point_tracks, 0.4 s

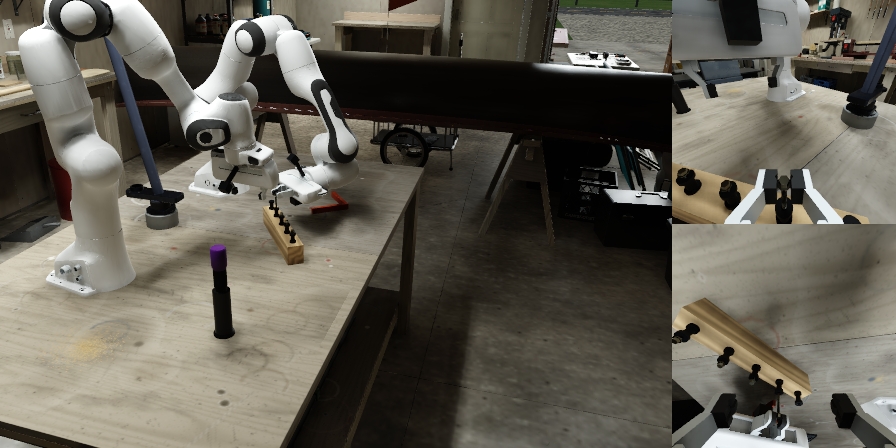R -248 -88 1616, 6 84 54, -90 -18 39, 80. L -176 -93 1743, -83 31 -46, -55 -34 76, 11. Camera 1511, 2 -92 -40
0: (240.5, 153.0, 1.552)
1: (262.1, 194.5, 1.597)
2: (232.2, 188.7, 1.636)
10: (310.6, 181.3, 1.798)
11: (274.6, 190.9, 1.755)
12: (279.4, 193.9, 1.731)

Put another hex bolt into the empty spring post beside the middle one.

0: (240.5, 153.0, 1.552)
1: (262.1, 194.5, 1.597)
2: (232.3, 188.7, 1.636)
10: (310.6, 181.9, 1.799)
11: (275.4, 191.9, 1.751)
12: (278.5, 193.9, 1.736)
